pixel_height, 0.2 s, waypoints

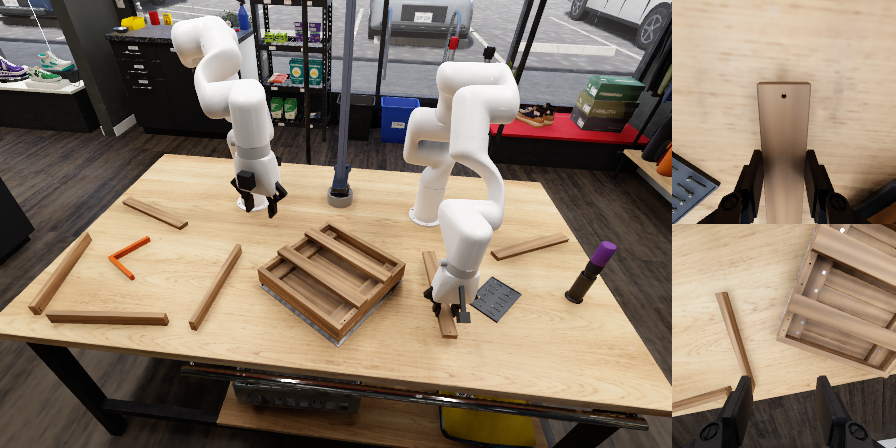R -176 528 724, 0 100 0, 94 0 -34, 57. L 309 745 586, -1 100 1, -100 -1 2, 37. Camera 807, 2 63 78, 100 -3 0

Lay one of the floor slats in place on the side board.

R253212265500536500480 L444294100510498512463
